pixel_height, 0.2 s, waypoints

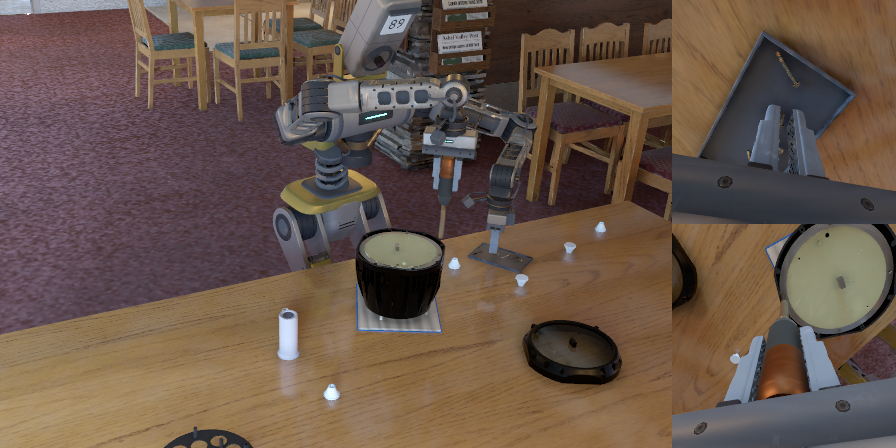R 256 659 1572, 0 100 0, -97 0 23, 31. L 448 965 1866, 0 100 0, 26 0 97, 9. Base. Camera 991, 1 44 90, 100 -2 0

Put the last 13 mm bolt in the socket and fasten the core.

R445183332500500500469 L492249018500500500501 B500500500
